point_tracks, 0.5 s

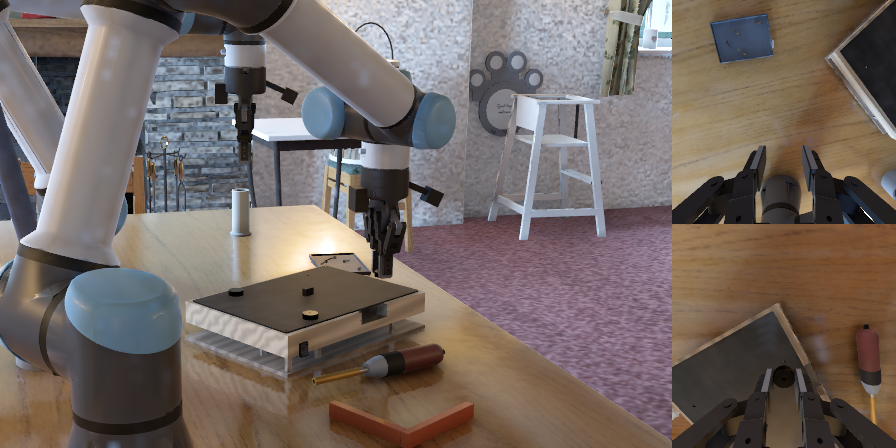R 73 56 1569, -2 97 22, 32 22 -92, 23. L -167 -138 1825, -2 98 22, 7 22 -97, 40. Camera 525, 2 -97 -22
0: (383.6, 183.8, 1.542)
1: (376.4, 255.6, 1.589)
2: (386.2, 262.4, 1.549)
10: (244.1, 81.6, 1.799)
11: (243.5, 150.1, 1.796)
12: (244.2, 145.3, 1.854)

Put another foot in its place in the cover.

0: (382.8, 189.5, 1.544)
1: (378.4, 262.8, 1.580)
2: (383.1, 266.1, 1.561)
10: (244.2, 81.6, 1.799)
11: (243.7, 150.1, 1.796)
12: (244.4, 145.3, 1.854)
